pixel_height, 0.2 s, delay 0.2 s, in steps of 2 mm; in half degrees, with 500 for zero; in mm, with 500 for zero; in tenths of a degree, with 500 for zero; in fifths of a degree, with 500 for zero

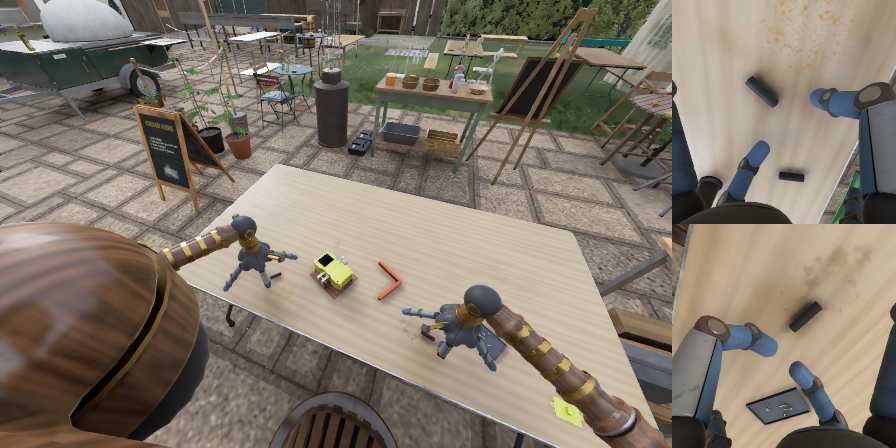R 368 827 256, 0 100 0, 60 0 80, 26, tips 0 -23 163, 146 0 157, 0 22 163, -145 0 159. L -303 828 509, 0 100 -1, 51 -1 -86, 74, tips 0 54 179, 146 0 157, 0 -40 172, -146 0 157. Base. Head 23 46. Camera 1638, 0 72 70, 100 0 0

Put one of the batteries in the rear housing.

R443338406500500500501t500500500i501500500m500500500r498500499 L263274404500500500466t500480485m500516491 B500500500 E499500
